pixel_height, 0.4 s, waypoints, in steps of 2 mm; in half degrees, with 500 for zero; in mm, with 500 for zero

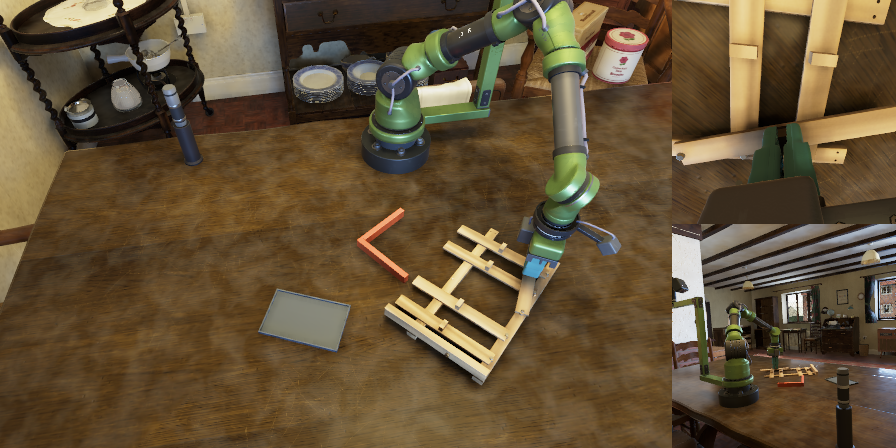R 342 711 515, 2 100 5, 40 -5 92, 7. Camera 1508, -3 74 67, 100 4 0

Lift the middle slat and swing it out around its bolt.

R531266399500500500519
